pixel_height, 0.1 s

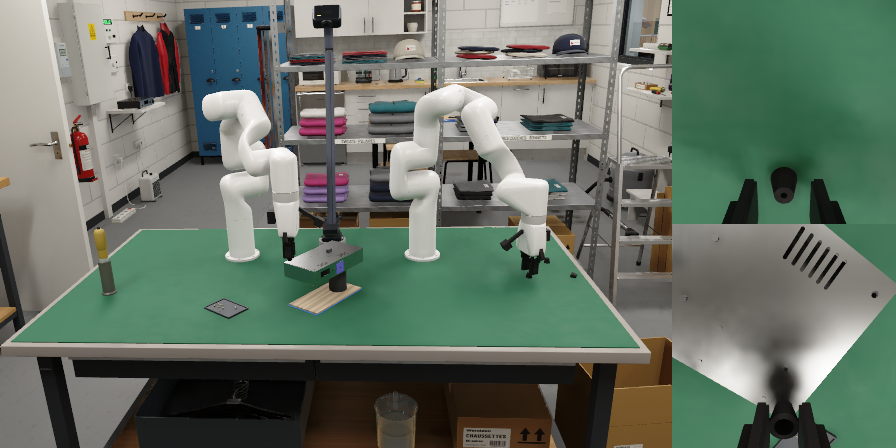R -159 614 1617, 0 100 0, -7 0 -100, 18. L 602 754 1763, 0 100 0, -28 0 96, 34. Camera 797, -1 32 95, 100 3 0

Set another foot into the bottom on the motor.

R288247184500500500492 L529265039
